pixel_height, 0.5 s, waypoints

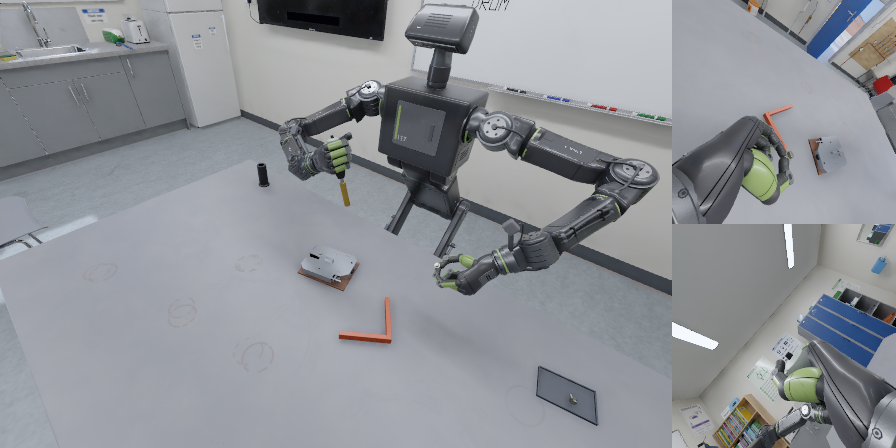R 62 317 725, 92 -39 -3, -18 -36 -92, 0, tips 36 64 103, 20 35 73, 5 33 73, -9 30 68, -20 29 64. L 260 558 526, -65 41 64, 50 -40 77, 0, tips 17 -38 105, 19 -52 107, 7 -45 62, -10 -43 56, -22 -42 51. Base. Camera 714, 1 63 78, 100 -2 0

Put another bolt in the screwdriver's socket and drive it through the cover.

R357141398500500501500t498510494i502507478m499508479r501513482l499510484 L392247152511525533500t501492497i503511492r500500500l501500500 B500500500
